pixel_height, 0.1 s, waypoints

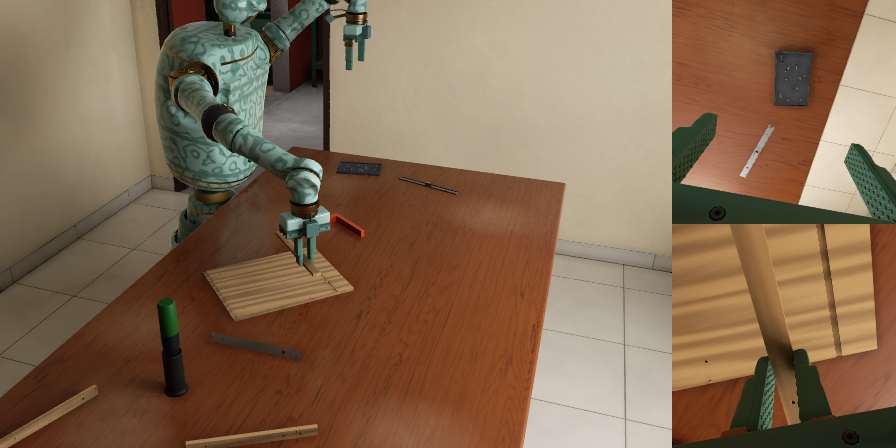R -68 844 1490, 0 100 0, 90 0 44, 18. L 66 561 2254, 0 100 0, 33 0 94, 110. Base. Camera 937, 0 45 89, 100 -1 0

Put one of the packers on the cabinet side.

R303263072500499499482 L354061377 B500500500
